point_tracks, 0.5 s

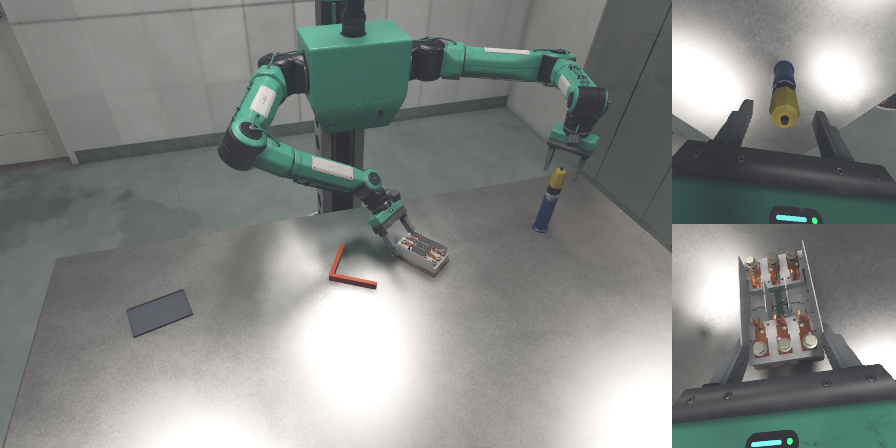R 202 57 1337, 57 82 10, -64 51 -58, 79. L 627 -148 1291, 0 76 65, -76 -42 49, 70. Base. Camera 943, -1 -76 -65
0: (381.8, 208.4, 1.326)
1: (414.1, 233.7, 1.366)
2: (395.4, 251.9, 1.308)
10: (574.7, 131.8, 1.212)
11: (544.4, 164.2, 1.313)
12: (576.8, 175.9, 1.269)
base: (0.000, 0.000, 0.000)

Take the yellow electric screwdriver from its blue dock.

0: (381.8, 210.5, 1.329)
1: (413.0, 236.6, 1.367)
2: (396.1, 253.0, 1.316)
10: (574.6, 133.0, 1.214)
11: (544.2, 164.9, 1.316)
12: (576.8, 177.5, 1.269)
base: (0.000, 0.000, 0.001)
